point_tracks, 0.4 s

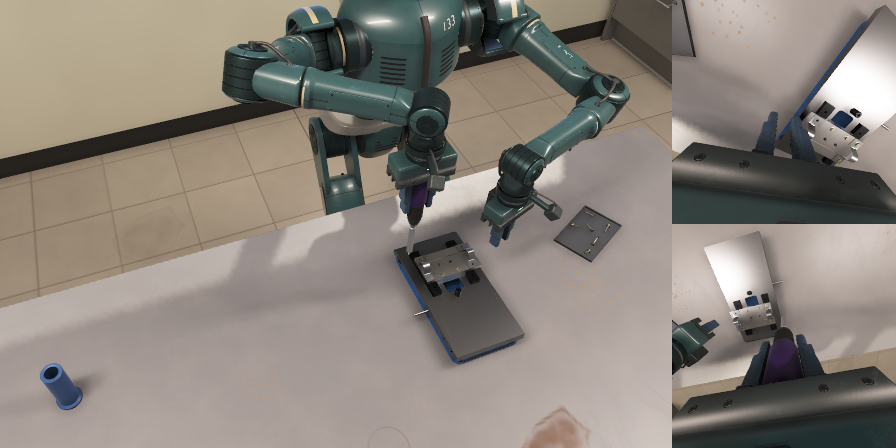R 147 -40 1116, 0 66 75, -93 27 -24, 35. L 346 27 1284, 0 66 75, -77 48 -42, 19. Base. Camera 1091, 0 -66 -75
0: (422.4, 152.7, 1.025)
1: (428.6, 197.7, 1.122)
2: (401.7, 205.3, 1.109)
10: (511.0, 196.4, 1.194)
11: (492.6, 240.5, 1.276)
12: (504.8, 231.5, 1.292)
base: (0.000, 0.000, 0.000)

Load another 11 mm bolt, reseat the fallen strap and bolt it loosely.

0: (476.7, 155.6, 1.050)
1: (470.4, 201.7, 1.143)
2: (461.0, 204.5, 1.138)
10: (556.7, 195.3, 1.216)
11: (541.2, 239.6, 1.296)
12: (541.7, 229.1, 1.316)
